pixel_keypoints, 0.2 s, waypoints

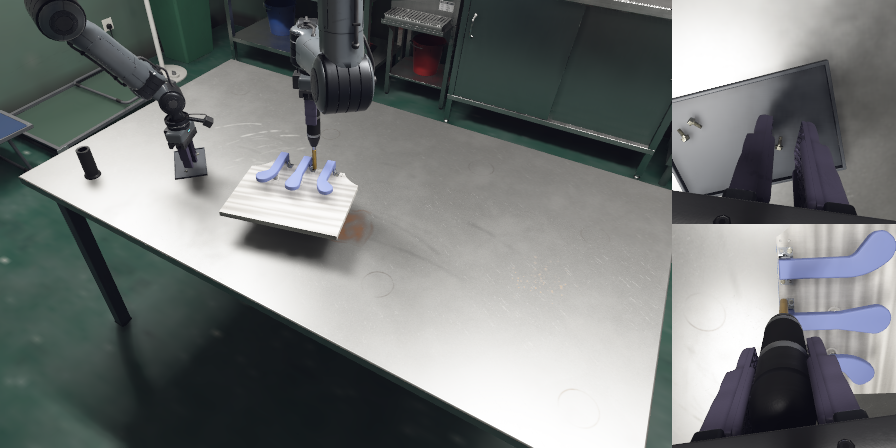R -60 -278 1254, -2 73 68, -14 67 -72, 36. L -444 -191 1484, 6 74 67, -17 67 -72, 20. Base. Camera 900, 1 -74 -68

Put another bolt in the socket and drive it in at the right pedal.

R475269497477332487475338508 L345358504353413507357405501 B500500500
